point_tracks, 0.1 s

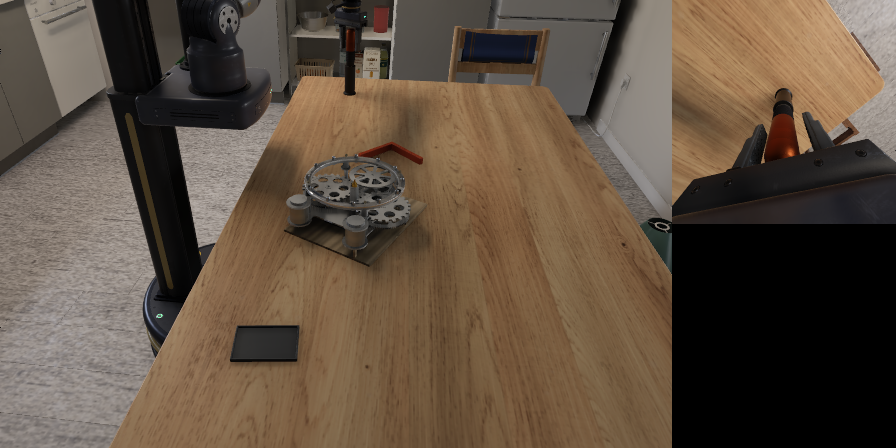R 51 -640 1788, -1 82 57, -80 -35 49, 54. Base. Camera 1439, 1 -82 -57
0: (350.0, 9.5, 1.719)
1: (357.6, 46.9, 1.770)
2: (340.9, 43.3, 1.805)
base: (0.000, 0.000, 0.000)

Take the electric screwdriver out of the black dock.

0: (350.2, 9.2, 1.719)
1: (357.7, 46.6, 1.769)
2: (341.1, 43.1, 1.805)
